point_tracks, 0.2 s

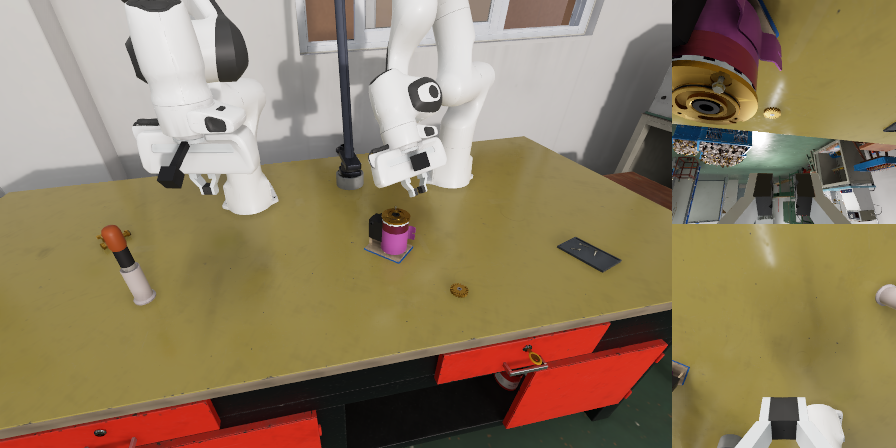R -232 -67 597, 4 83 56, -99 -2 11, 0. L 199 -84 802, 32 94 10, 87 -34 36, 14. Camera 563, -4 -83 -56
0: (188.6, 120.6, 0.530)
1: (213.2, 186.6, 0.596)
2: (202.8, 186.5, 0.598)
10: (401.6, 141.4, 0.790)
11: (421.8, 186.6, 0.809)
12: (411.0, 190.8, 0.796)

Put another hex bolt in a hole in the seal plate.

0: (188.5, 120.7, 0.529)
1: (213.2, 186.7, 0.596)
2: (202.6, 186.6, 0.598)
10: (425.9, 143.8, 0.751)
11: (443.4, 190.1, 0.789)
12: (432.9, 195.5, 0.775)
